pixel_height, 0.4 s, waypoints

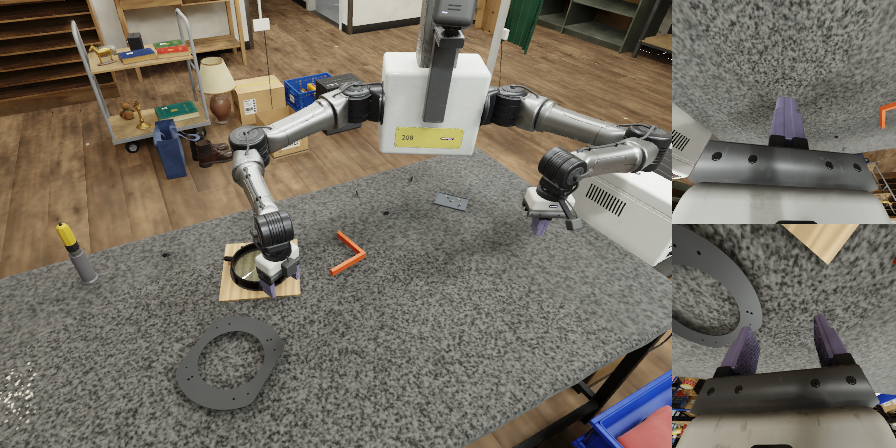R -134 789 710, 1 100 0, 66 -1 75, 68. L 503 683 796, 0 100 0, -100 0 5, 0. Base. Camera 942, 0 65 76, 100 0 0

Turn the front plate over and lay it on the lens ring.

R250317059500463500500 L537226259500500500501
